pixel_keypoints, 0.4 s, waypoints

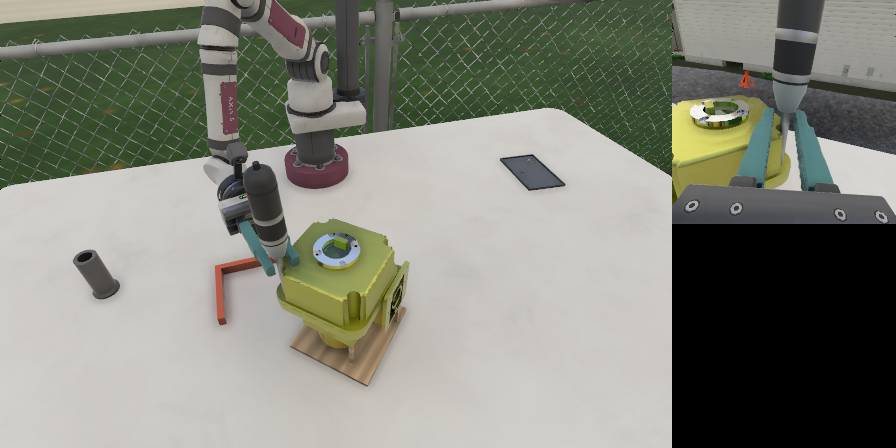R -73 48 493, 48 59 -65, -87 35 -34, 22. Camera 561, -4 -76 -65

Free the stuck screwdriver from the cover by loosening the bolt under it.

R428472513459548496428561508
